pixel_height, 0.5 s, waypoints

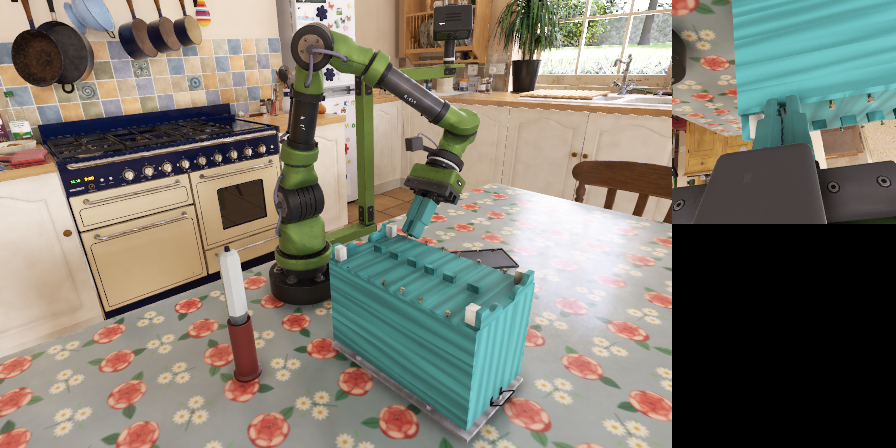R 128 305 684, -48 77 -42, 66 0 -75, 6. Camera 500, -2 39 92, 100 5 0

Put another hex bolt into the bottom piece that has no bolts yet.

R411230194501499499494
